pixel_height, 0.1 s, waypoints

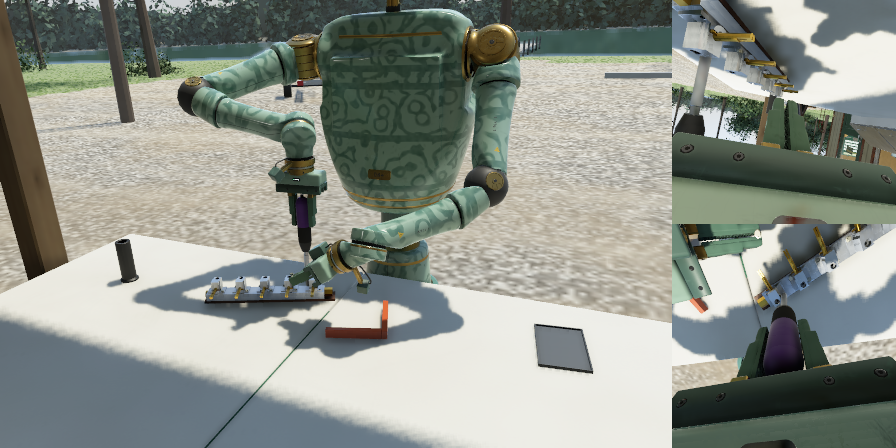R -93 418 1138, 0 100 -1, -93 0 36, 33. L -110 518 1033, -77 53 37, -43 0 -90, 3. Base. Camera 618, -1 35 94, 100 4 0

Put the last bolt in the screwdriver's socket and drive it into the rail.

R303219202500500500467 L295278100499500499498 B500500500
